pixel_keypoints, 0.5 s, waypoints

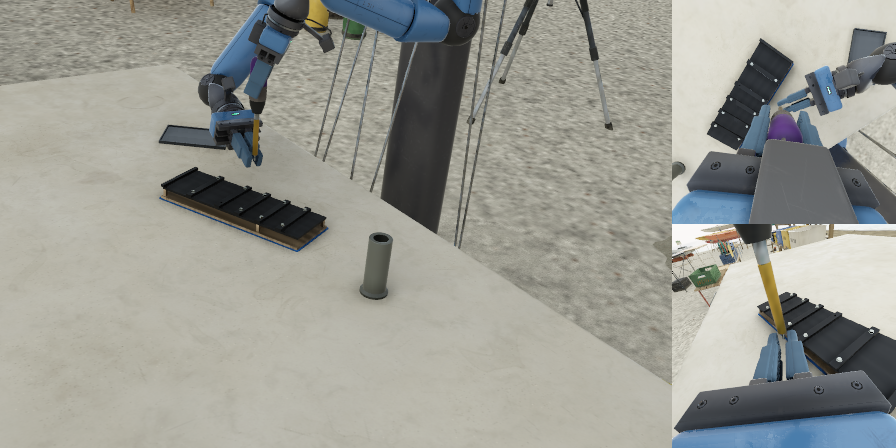R -165 -131 1590, 41 70 -58, -88 15 -45, 12. L -151 -259 1509, -43 78 46, 12 -46 88, 37. Base. Camera 735, 9 -87 -48

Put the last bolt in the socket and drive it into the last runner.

R393324510424377513402380508 L444208500422286497417298503 B500500500
